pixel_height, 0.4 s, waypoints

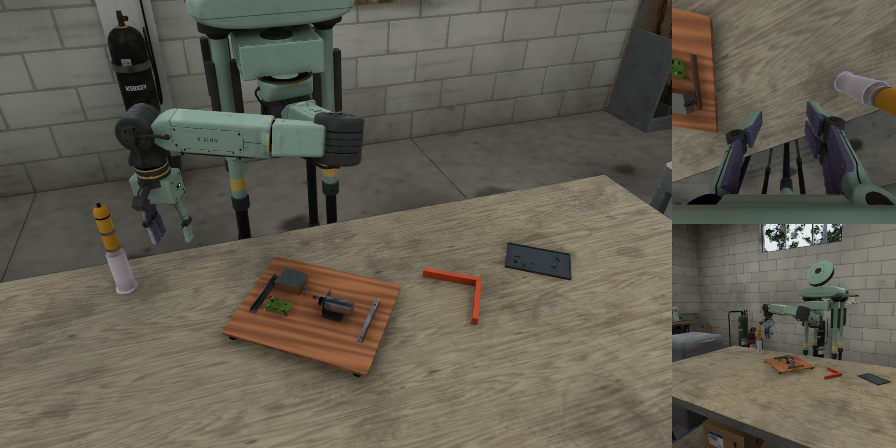R -355 622 844, 3 100 3, -99 2 16, 56. Base. Camera 779, -1 58 81, 100 1 0

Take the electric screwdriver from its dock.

R128209185497557504500
